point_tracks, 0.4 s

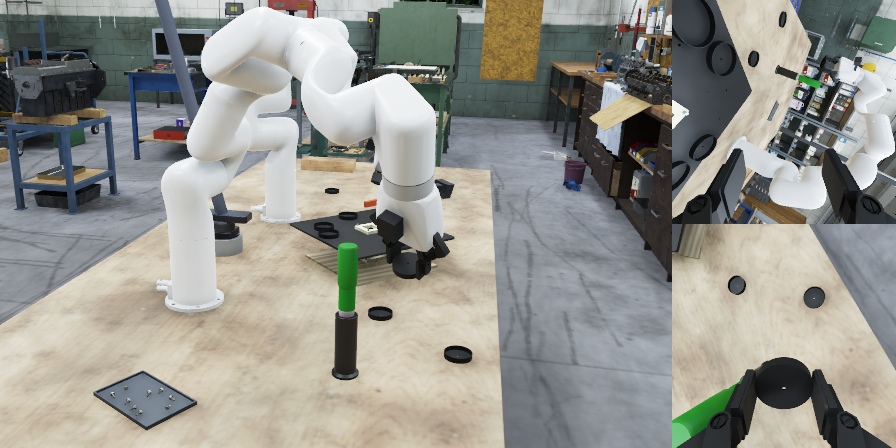R 117 53 1075, 7 74 67, 75 40 -53, 51. L 115 -142 1645, -20 58 -79, 26 -74 -62, 71. Camera 596, 2 -96 -29
0: (407.2, 199.5, 0.995)
1: (390.0, 246.7, 1.094)
2: (425.2, 265.5, 1.057)
10: (388.3, 142.3, 1.740)
11: (387.2, 151.0, 1.617)
12: (376.1, 180.2, 1.673)

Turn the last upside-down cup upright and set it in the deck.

0: (437.6, 163.5, 1.018)
1: (422.1, 200.2, 1.130)
2: (452.6, 217.3, 1.103)
10: (405.3, 144.1, 1.748)
11: (410.3, 137.7, 1.619)
12: (390.2, 169.6, 1.654)
